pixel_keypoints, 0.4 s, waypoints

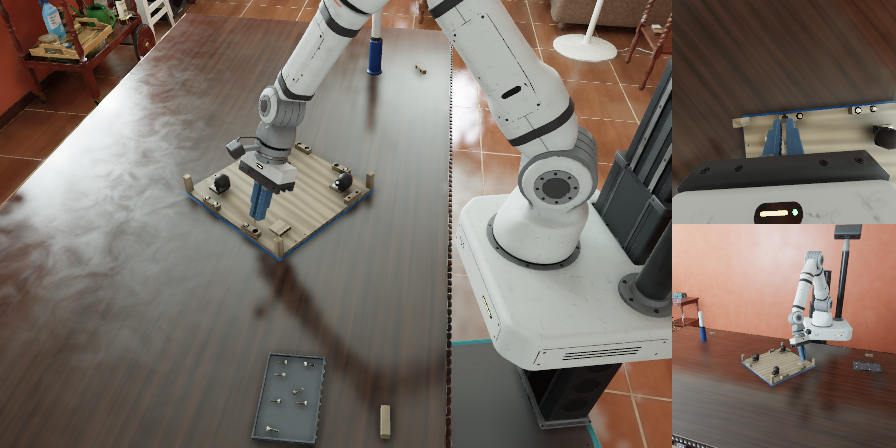R -157 -23 1061, -27 85 45, -73 -48 48, 6. Base. Camera 776, 0 -73 -68

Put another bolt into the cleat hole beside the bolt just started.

R435406509425489509418482507 B500500500
